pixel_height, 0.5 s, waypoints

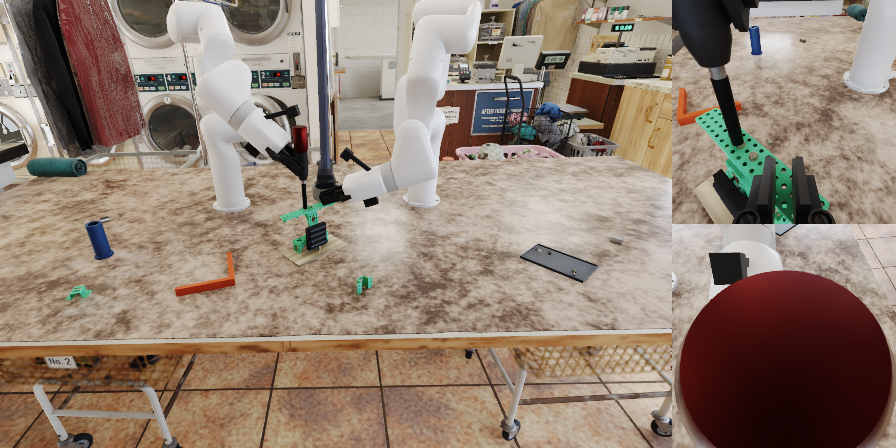R -107 278 897, 72 68 -12, -15 -1 -99, 29. L -28 383 930, -94 33 11, 12 0 99, 12. Camera 525, -1 45 89, 100 3 0

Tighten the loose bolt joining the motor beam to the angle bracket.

R296164241501500500471 L330197137500500498501
